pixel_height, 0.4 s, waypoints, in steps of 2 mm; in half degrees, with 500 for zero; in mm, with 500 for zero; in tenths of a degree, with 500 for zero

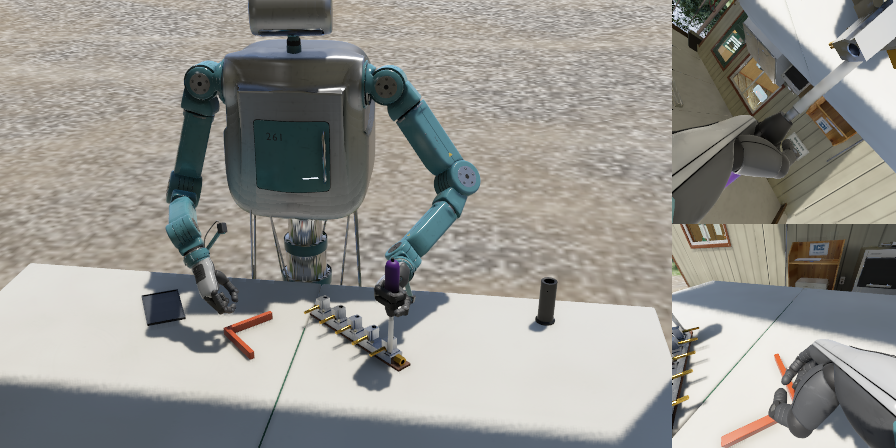R -260 1004 1645, 64 76 9, -10 20 -98, 2, tips 18 35 107, 18 59 108, 7 43 74. L 136 899 1456, 46 -2 -89, 88 12 45, 0, tips 35 -64 103, 20 -37 68, 5 -37 67. Base. Camera 1841, -1 43 90, 100 2 0

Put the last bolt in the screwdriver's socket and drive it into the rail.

R235305418500500500501t500500500i500500500m500500500 L408308468500500500500t499498499i501492488m501490489
